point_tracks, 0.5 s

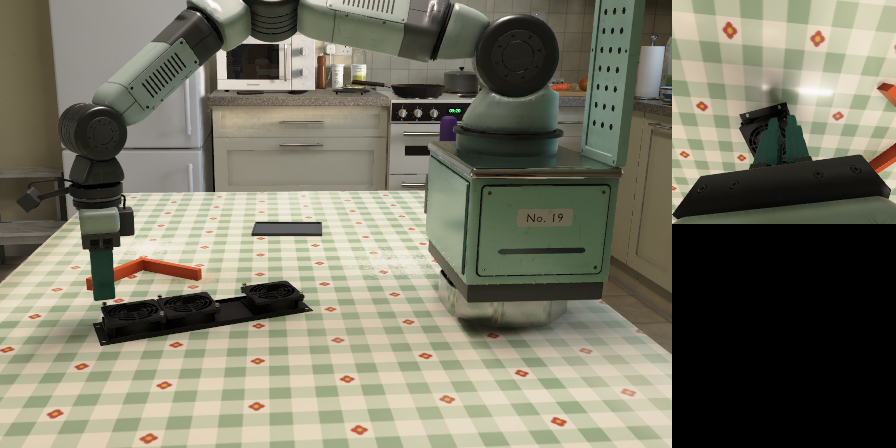R -329 92 998, -2 97 25, -35 -24 90, 12. Camera 400, 1 -97 -25
0: (96.8, 205.3, 0.968)
1: (103.3, 291.4, 0.984)
2: (102.1, 284.1, 1.012)

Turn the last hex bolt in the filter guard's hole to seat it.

0: (96.8, 211.9, 0.970)
1: (103.4, 297.7, 0.986)
2: (102.1, 290.2, 1.015)
